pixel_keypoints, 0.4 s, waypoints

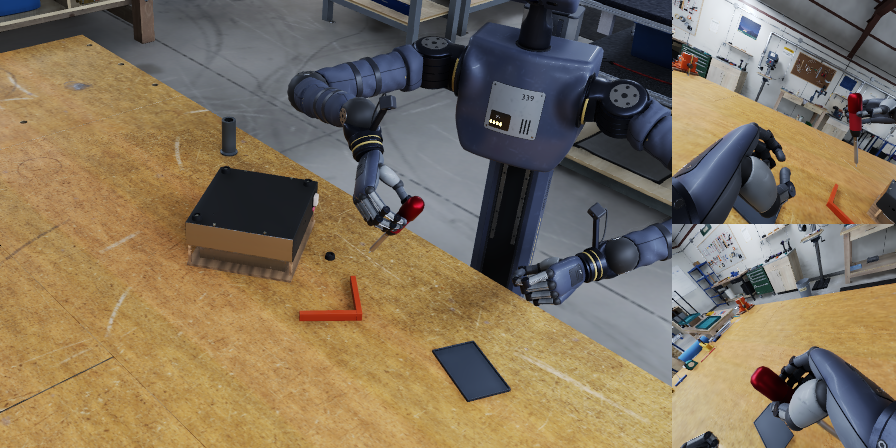R 126 -16 1563, 70 72 -1, -58 56 -60, 23, tips 14 27 124, 21 66 125, 4 64 125, -13 64 122, -28 63 109. L 336 104 1635, -92 13 37, 32 -30 90, 2, tips 18 -34 106, 18 -60 108, 7 -43 75, -10 -40 66, -21 -39 59. Base. Camera 1152, 6 -83 -55

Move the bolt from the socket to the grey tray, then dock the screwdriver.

R555453505616487495612499498t503533487i499480492m501489495r502494498l500501500 L716615534654598506656607507t500500500i500500500m500500500r499500499l500500499
